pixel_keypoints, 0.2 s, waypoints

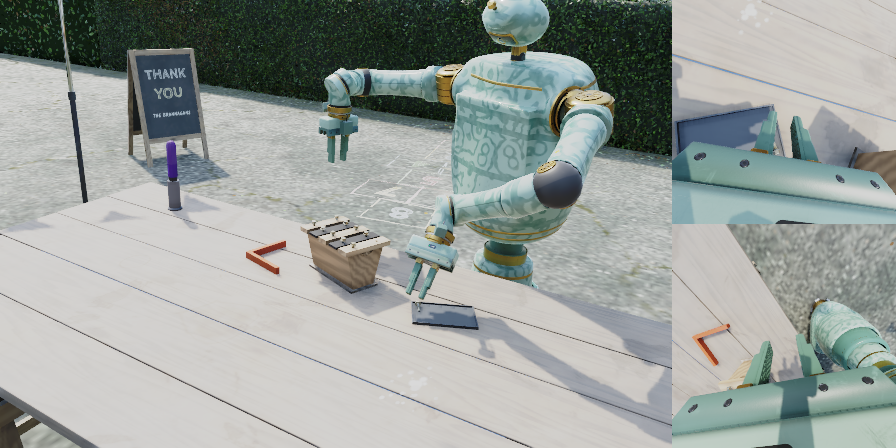R 4 -195 1699, -4 92 38, 78 -21 59, 34. L 183 154 1322, -41 89 -21, -86 -30 41, 21. Base. Camera 692, 4 -93 -38

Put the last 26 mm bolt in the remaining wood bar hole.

R502339500493401500507398500 L598529500 B507477525
